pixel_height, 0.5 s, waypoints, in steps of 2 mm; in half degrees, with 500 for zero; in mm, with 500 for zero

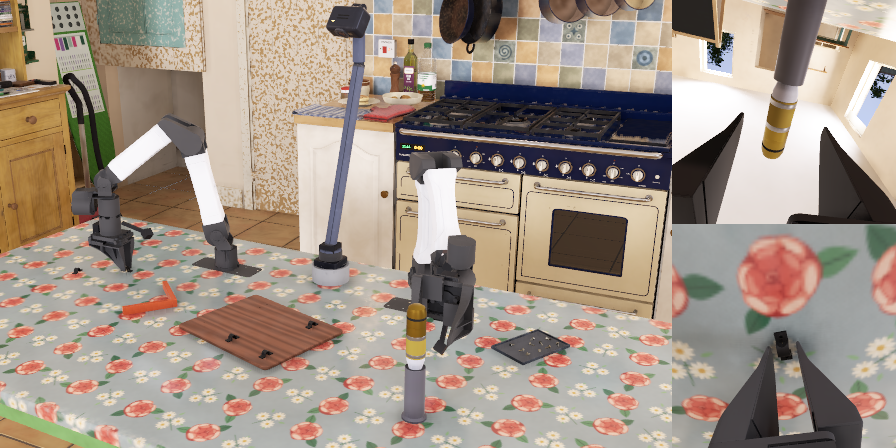R -584 824 2103, -4 100 2, -36 1 -93, 24. L 175 709 1421, -45 4 -89, 89 1 -45, 75. Camera 1600, 0 32 95, 100 1 0

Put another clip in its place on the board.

R126265387500500499492 L429336446500500500499
